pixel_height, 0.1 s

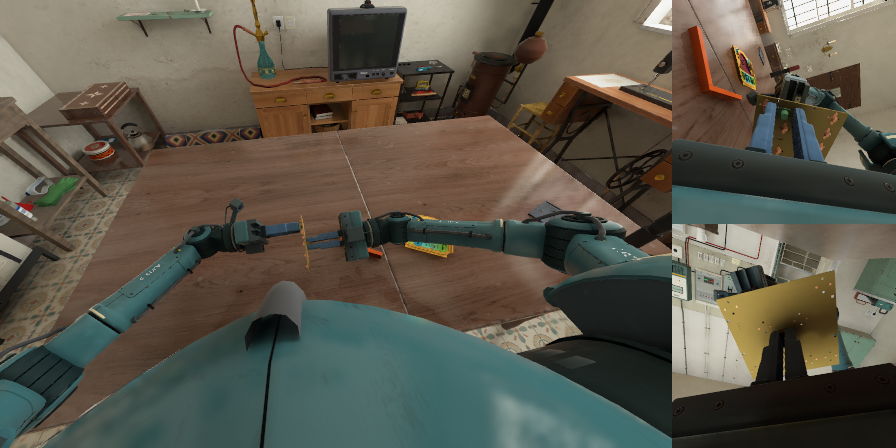R -55 425 290, -98 0 -20, 18 50 -85, 5. L -100 422 333, 98 0 19, 9 -87 -49, 20. Base. Camera 577, 0 77 63, 100 0 0

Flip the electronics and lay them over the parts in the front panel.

R311242152500500500495 L291227154
